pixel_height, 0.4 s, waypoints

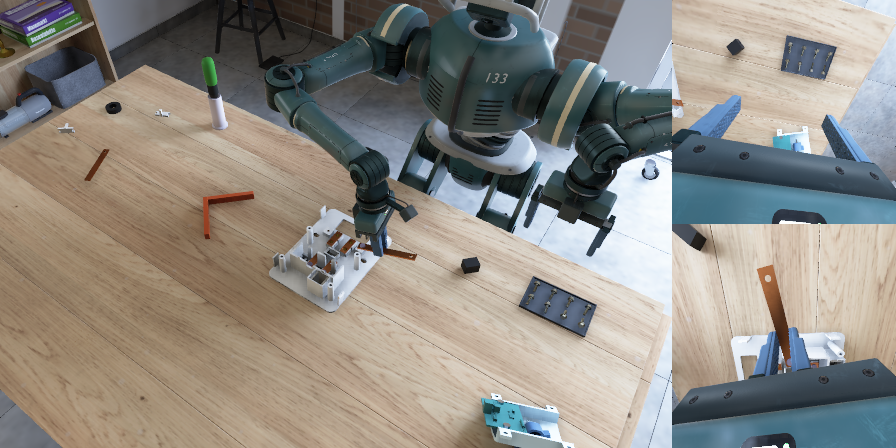R 97 902 736, 15 98 -11, -42 -4 -91, 15. L 419 761 652, 0 100 0, 82 0 -57, 110. Base. Camera 1027, 0 75 66, 100 0 0

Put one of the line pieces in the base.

R366240133485447499485 L559233266500500500500 B500500500
